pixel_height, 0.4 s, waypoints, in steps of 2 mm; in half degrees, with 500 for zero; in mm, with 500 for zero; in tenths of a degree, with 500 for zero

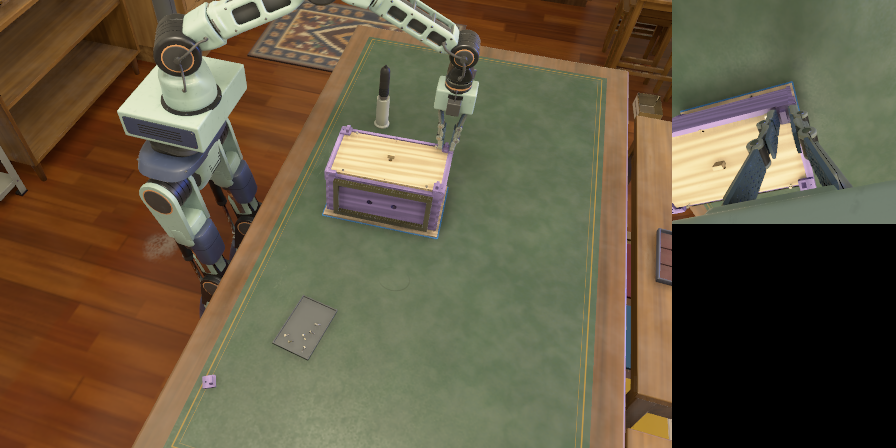R 286 1054 1146, 0 100 1, 97 0 -26, 17. Base. Camera 2000, 0 77 64, 100 1 0

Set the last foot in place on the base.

R443140481500500500500 B500500500
